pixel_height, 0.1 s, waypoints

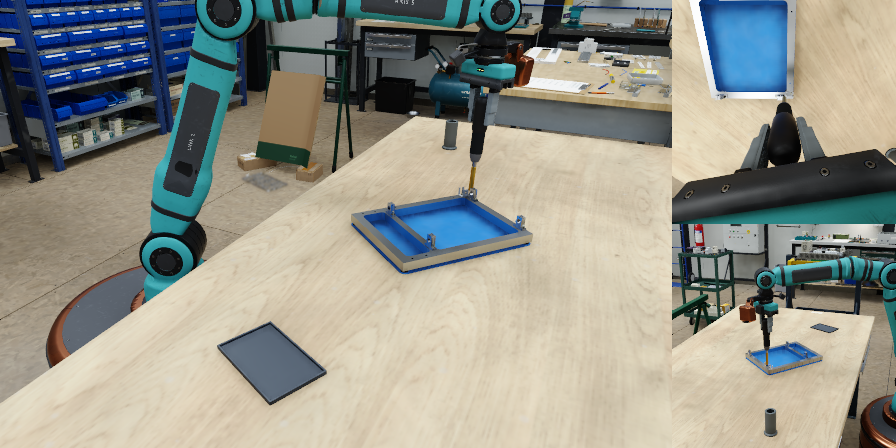R 327 298 1144, -2 100 -1, -59 0 80, 35. Base. Camera 518, 0 44 90, 100 0 0

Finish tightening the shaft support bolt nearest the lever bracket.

R479119215500500500465 B500500500
